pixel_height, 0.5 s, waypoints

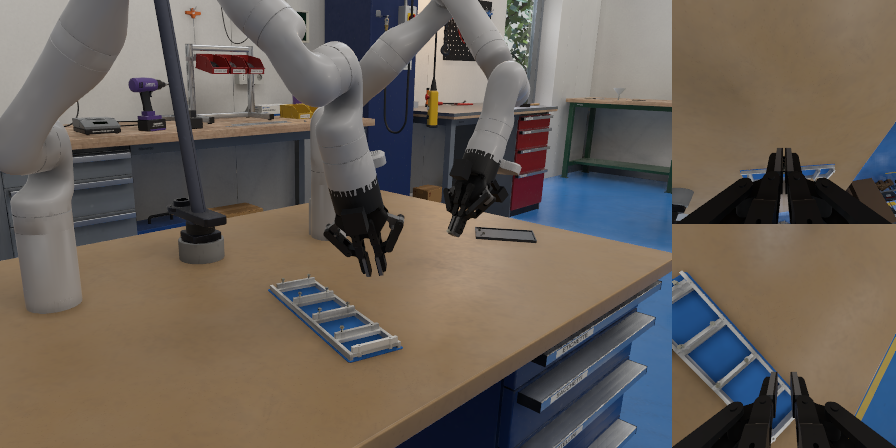R 61 294 857, 25 94 22, 96 -20 -22, 14. L 247 293 1084, -36 87 -32, 53 -9 -84, 2. Camera 408, 0 26 96, 100 -1 0

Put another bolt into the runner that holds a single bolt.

R378250125489440475500 L434227127497484518498
